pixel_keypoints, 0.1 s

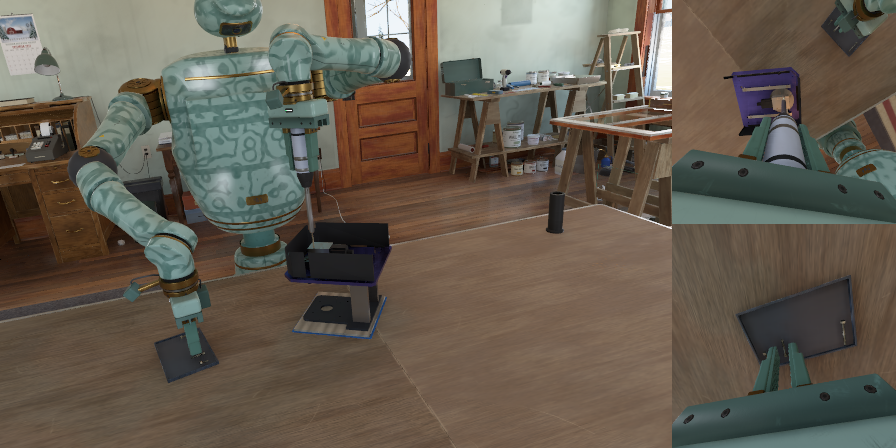R -275 234 918, 9 93 34, -42 -28 87, 15. L -63 -117 923, 9 94 33, -82 -12 56, 36. Base. Camera 537, -9 -94 -34

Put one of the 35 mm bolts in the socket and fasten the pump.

R346596500 L460318501458411498476413504 B500500500
